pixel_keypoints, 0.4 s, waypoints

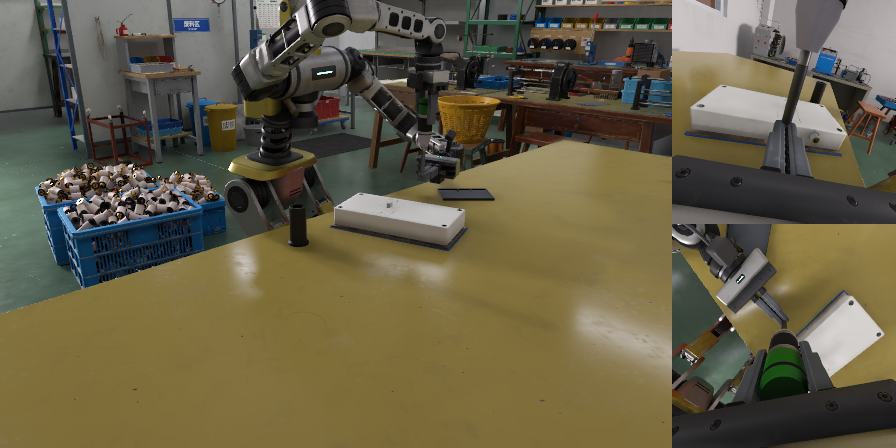R 227 -269 1374, 1 93 37, 46 32 -83, 36. L 231 -125 1436, -55 37 -75, -84 -20 51, 2. Base. Camera 490, 0 -93 -36

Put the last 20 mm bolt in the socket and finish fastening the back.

R590266500582337497594342503 L603408500583426498588428501 B500500500
